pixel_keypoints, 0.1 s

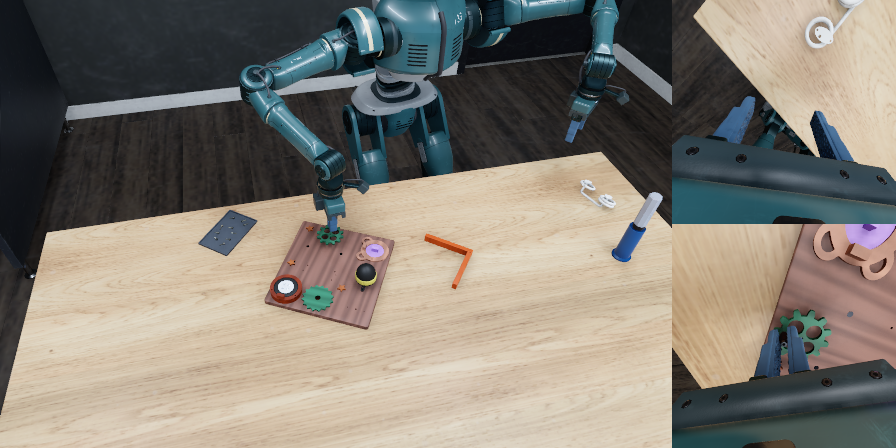R -11 2 1402, 2 70 72, 27 69 -68, 10. L 700 -272 1506, 1 70 72, -61 57 -55, 70. Base. Camera 1044, -1 -70 -72

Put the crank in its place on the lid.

R493453503494497501496505505 L750307500 B500500500
